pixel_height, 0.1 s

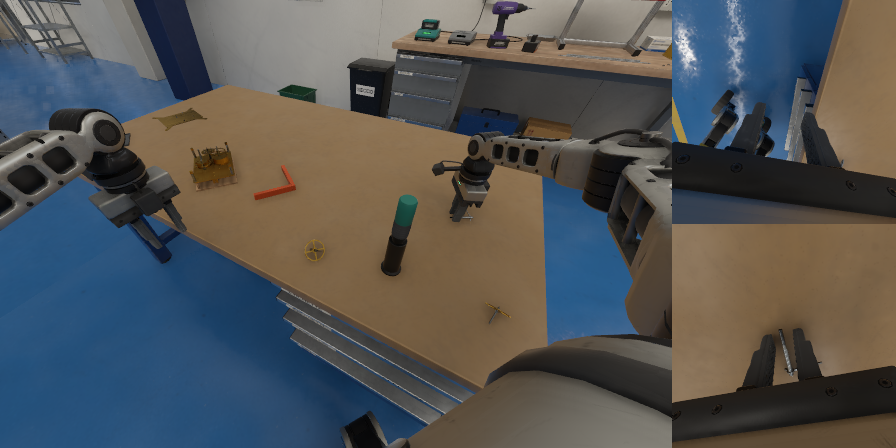R 341 487 527, 0 100 0, 10 0 100, 22. L -335 368 341, 7 100 -2, 57 -3 82, 42. Base. Head -25 45. Camera 502, 0 71 71, 100 0 0

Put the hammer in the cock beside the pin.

R455213015500500500478 L167233134 B500500500 E501500
